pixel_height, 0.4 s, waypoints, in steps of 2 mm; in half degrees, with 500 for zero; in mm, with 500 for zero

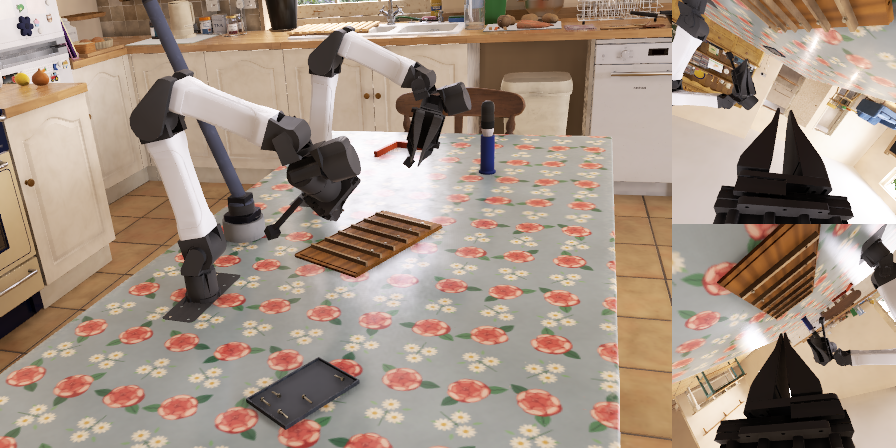R -40 498 1252, 40 57 72, -60 -42 68, 2. L 149 473 1500, -27 26 -93, 94 29 -19, 12. Camera 1389, -3 38 92, 100 7 0

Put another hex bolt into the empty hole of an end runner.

R329213446503495497498 L403171458503522505500
